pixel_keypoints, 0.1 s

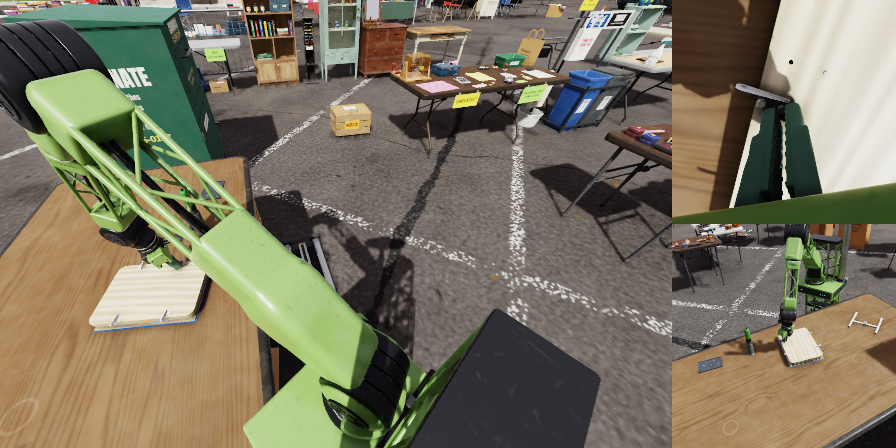R -563 155 912, 16 61 78, 60 56 -56, 6. Base. Camera 790, 0 -71 -71

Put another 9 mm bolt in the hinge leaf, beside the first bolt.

R320536502343561498345565505 B500500500
